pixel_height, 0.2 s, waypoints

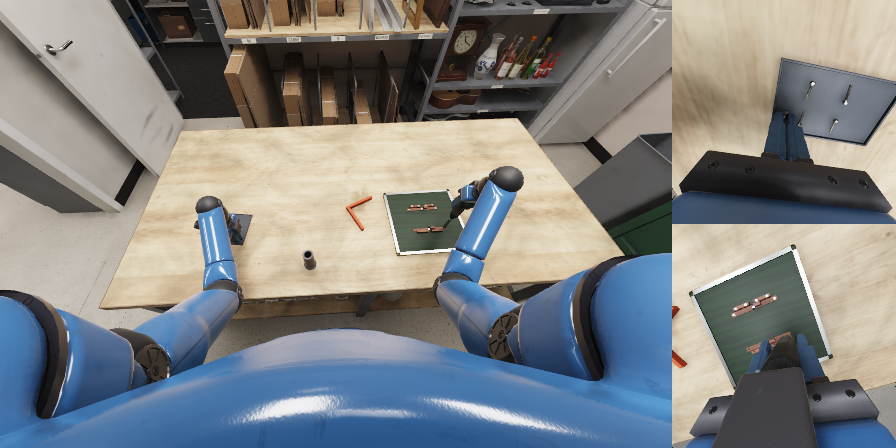R 448 651 475, 4 94 34, 99 0 -11, 37. L -399 811 418, 3 100 -1, 9 1 100, 5. Base. Camera 829, 0 86 52, 100 0 0

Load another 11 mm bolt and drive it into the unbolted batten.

R461203179500500500490 L237239014500500503502 B500500500
